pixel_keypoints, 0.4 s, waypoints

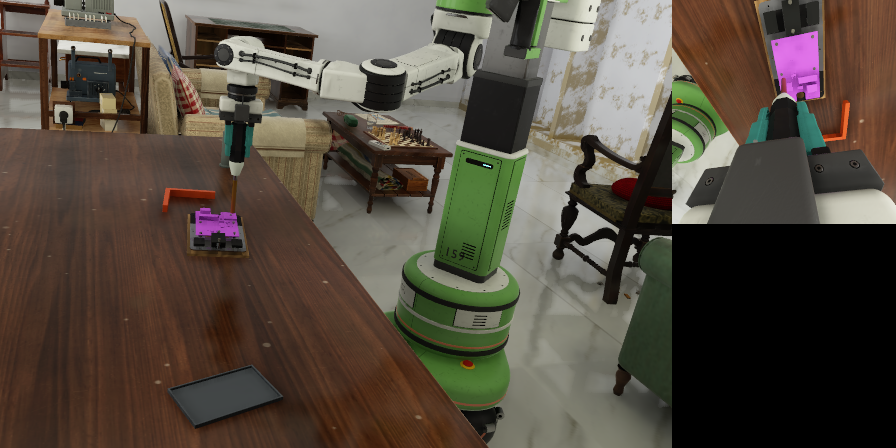R -232 -172 1543, -12 94 31, -97 -5 -24, 34. Base. Camera 629, 13 -92 -36

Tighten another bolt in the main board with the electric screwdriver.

R406317484407394485398392490 B500500500
